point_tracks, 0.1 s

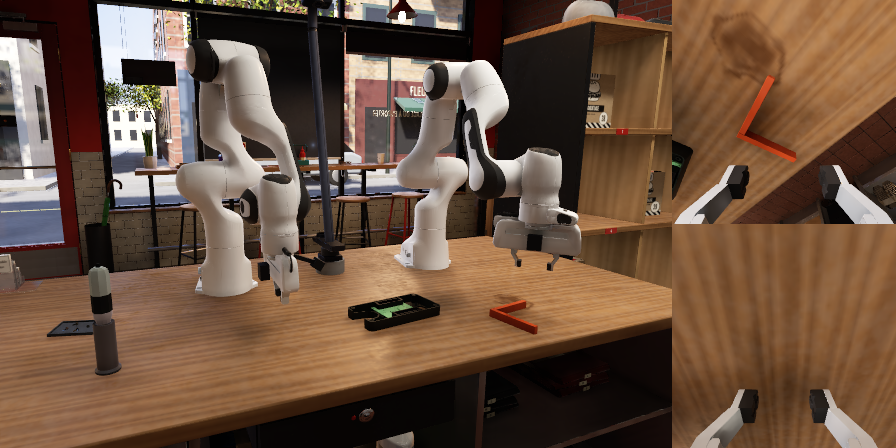R -131 170 1090, 1 98 19, 35 17 -92, 44. L 499 100 1140, 0 98 19, 88 9 -46, 60. Camera 451, 0 -98 -18
0: (278.9, 245.0, 1.067)
1: (277.6, 289.4, 1.119)
2: (284.0, 297.8, 1.060)
10: (537.1, 215.7, 1.118)
11: (550.6, 264.7, 1.122)
12: (516.0, 260.6, 1.159)

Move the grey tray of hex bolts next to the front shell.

0: (257.1, 248.6, 1.050)
1: (256.7, 293.5, 1.102)
2: (261.3, 302.3, 1.042)
10: (537.1, 215.7, 1.118)
11: (550.6, 264.7, 1.122)
12: (516.0, 260.5, 1.159)
